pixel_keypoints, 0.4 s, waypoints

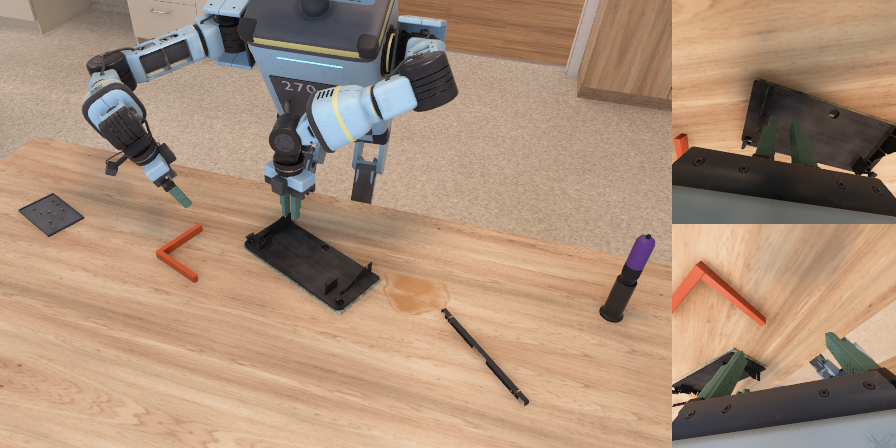R -372 -85 1371, 35 55 76, -47 -60 65, 110. L -105 -28 1358, -2 77 64, 80 40 -45, 18. Base. Camera 942, 1 -76 -65

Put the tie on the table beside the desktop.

R312396500 L484439466492507469475499467 B500500500
